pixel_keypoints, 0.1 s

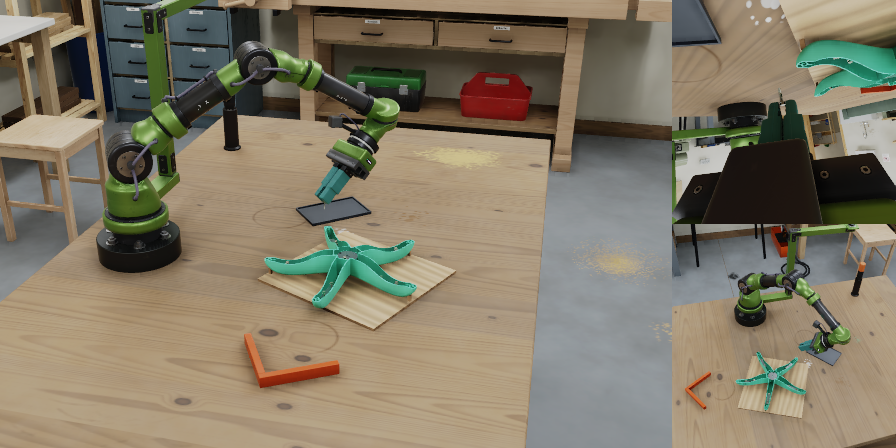R -24 -61 1758, -59 80 -13, 62 34 -71, 6. Camera 809, -1 -90 -44

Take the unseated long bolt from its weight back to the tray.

R516383513483449505490453508
